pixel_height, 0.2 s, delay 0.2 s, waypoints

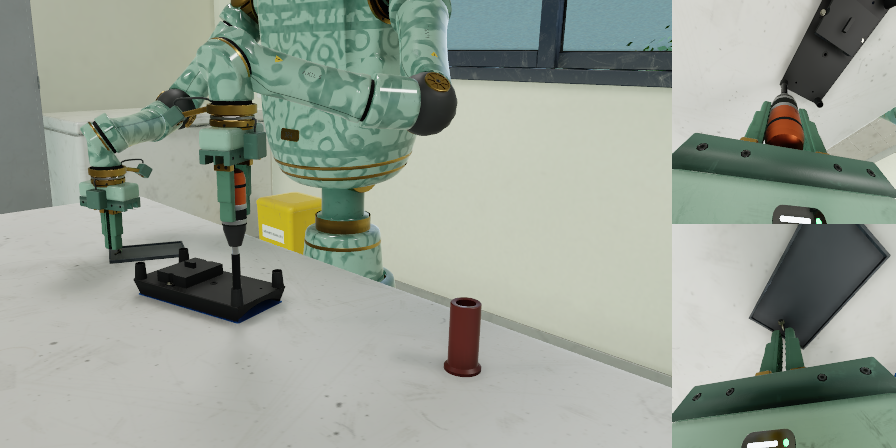R -440 364 1241, 0 100 1, 91 1 -41, 6. L -145 220 917, 0 100 -1, 32 1 95, 36. Base. Camera 395, 0 25 97, 100 0 0

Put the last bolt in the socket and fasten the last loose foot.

R116245021500500500502 L234195196501499499490 B500500500
